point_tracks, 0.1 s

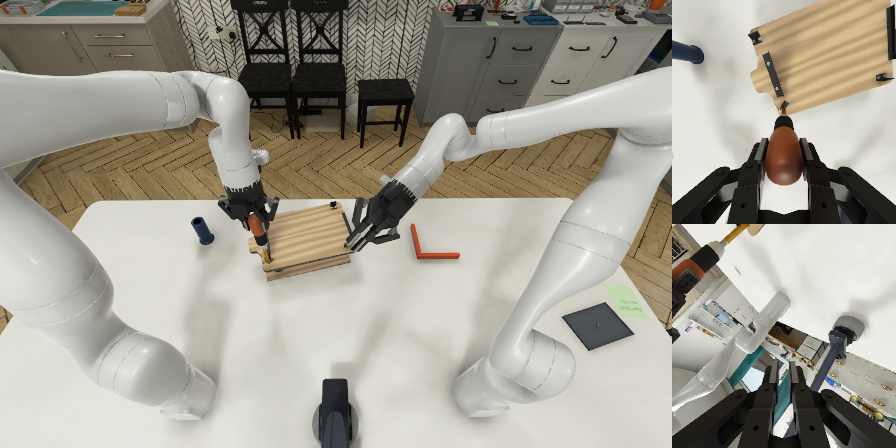R 48 34 662, -69 73 -4, 71 68 21, 11. L -191 -4 723, 0 63 77, 100 4 -4, 34. Camera 1581, 0 -63 -77
0: (394.2, 198.8, 0.667)
1: (351.9, 234.0, 0.659)
2: (361.7, 243.5, 0.666)
10: (242.5, 184.5, 0.630)
11: (265.9, 221.9, 0.722)
12: (243.3, 220.9, 0.724)

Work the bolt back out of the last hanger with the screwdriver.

0: (406.9, 184.2, 0.654)
1: (370.5, 226.9, 0.649)
2: (380.7, 234.1, 0.661)
10: (242.5, 184.2, 0.630)
11: (258.9, 221.3, 0.723)
12: (250.5, 220.9, 0.724)
